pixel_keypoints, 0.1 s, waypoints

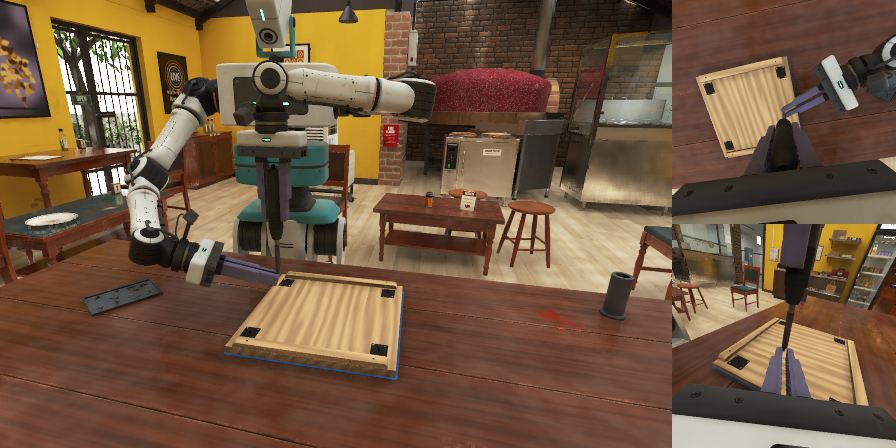R -138 116 800, 93 27 24, 15 31 -94, 7. L -124 -21 758, 0 95 31, -96 -9 25, 30. Base. Camera 440, 1 -95 -31

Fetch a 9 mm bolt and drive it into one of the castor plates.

R381557500436573504436583496 L436395500434482495443483505 B500500500
